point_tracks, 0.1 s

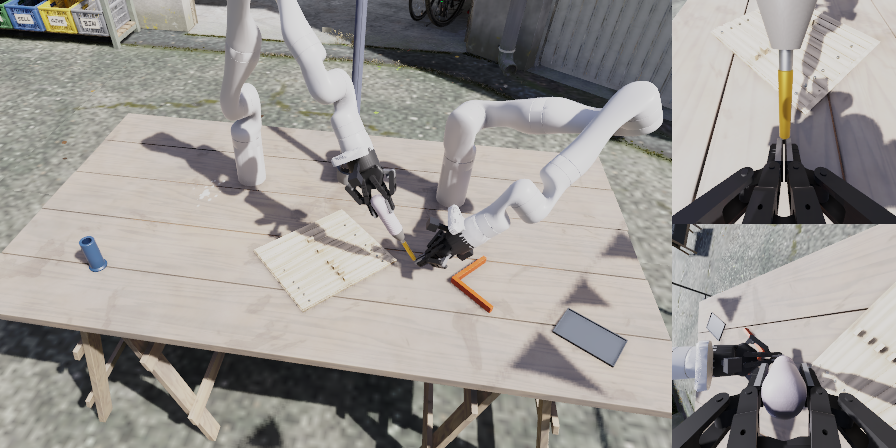R 111 -44 1212, 40 89 23, -85 26 46, 35. L 234 93 1308, -66 47 58, 16 -67 72, 2. Camera 1017, 0 -73 -68
0: (361.3, 160.2, 1.185)
1: (390.0, 201.8, 1.200)
2: (370.1, 208.0, 1.225)
10: (459.5, 237.7, 1.238)
11: (423.1, 255.3, 1.316)
12: (422.9, 261.1, 1.300)

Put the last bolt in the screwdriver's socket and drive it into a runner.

0: (361.1, 159.7, 1.185)
1: (388.3, 201.8, 1.201)
2: (371.9, 207.0, 1.222)
10: (459.4, 237.2, 1.237)
11: (422.9, 255.0, 1.314)
12: (422.7, 260.5, 1.300)
